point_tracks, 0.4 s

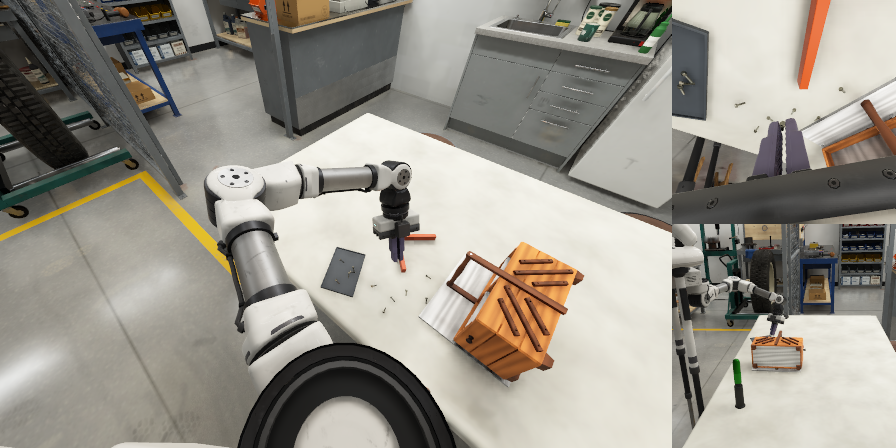R 167 87 694, 13 91 39, 96 -22 19, 6. Base. Head 5 49. Camera 671, 0 -65 -76
0: (394.5, 214.3, 0.648)
1: (391.7, 256.2, 0.692)
2: (400.5, 253.9, 0.697)
base: (0.000, 0.000, 0.000)
head: (0.094, 0.857)

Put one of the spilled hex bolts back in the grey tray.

0: (365.6, 217.4, 0.644)
1: (370.8, 258.3, 0.690)
2: (378.1, 253.8, 0.700)
